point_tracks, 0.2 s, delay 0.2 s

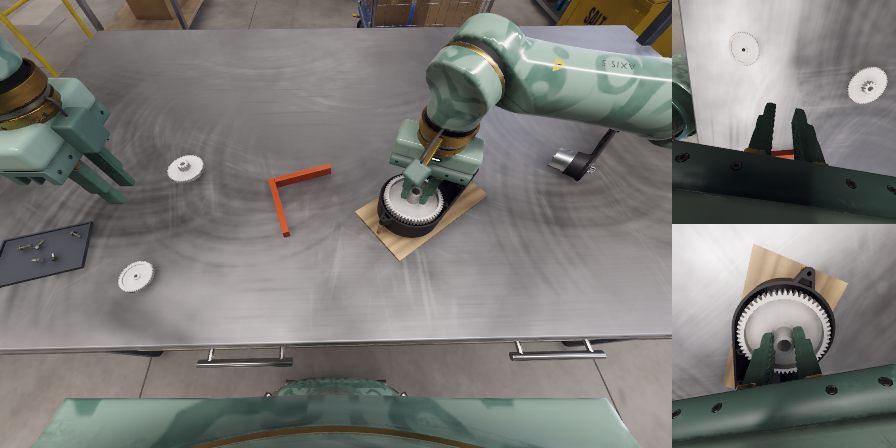R 136 -52 446, -2 49 87, -93 -32 16, 21. L -299 -51 357, 1 50 87, 1 -87 50, 20. Base. Head 0 60. Camera 1196, 0 -50 -87
0: (440.3, 137.7, 0.342)
1: (426.3, 195.9, 0.443)
2: (402.6, 188.7, 0.450)
10: (25.2, 108.9, 0.253)
11: (122.6, 174.7, 0.367)
12: (110.0, 198.0, 0.347)
base: (0.000, 0.000, 0.000)
head: (0.000, 1.046)

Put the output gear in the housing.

0: (438.9, 140.6, 0.346)
1: (419.2, 195.8, 0.449)
2: (407.8, 192.3, 0.452)
10: (25.2, 108.9, 0.253)
11: (122.5, 174.8, 0.367)
12: (109.9, 198.0, 0.347)
head: (-0.003, 1.044)
